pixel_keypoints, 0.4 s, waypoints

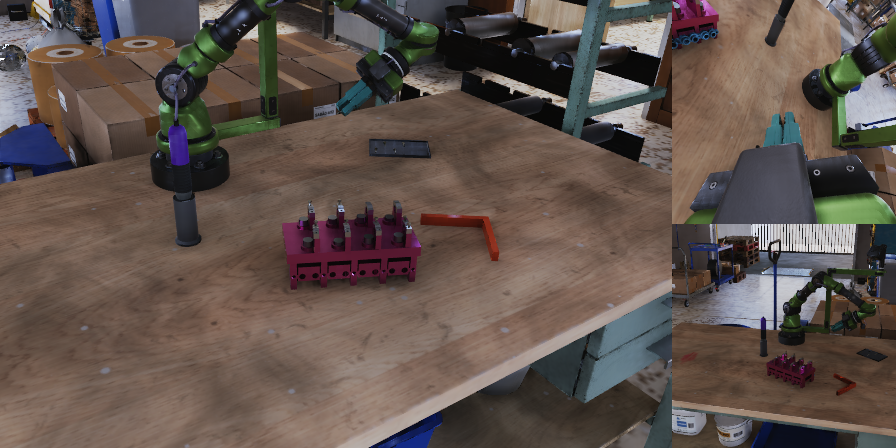R 18 -244 1357, -75 66 -4, -66 -74 11, 6. Camera 631, 2 -87 -49

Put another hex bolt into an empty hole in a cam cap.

R547265404501326443495313442
